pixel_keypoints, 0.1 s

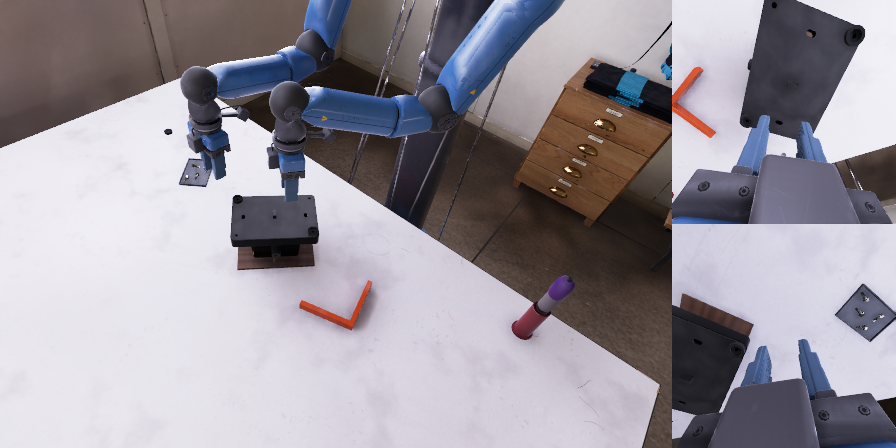R -298 -136 990, -9 65 75, -70 -58 42, 35. L -106 -78 916, -9 66 75, -25 -74 62, 35. Base. Camera 835, 9 -66 -75

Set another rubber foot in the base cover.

R371356500 L453384500451435500455460500 B501459501
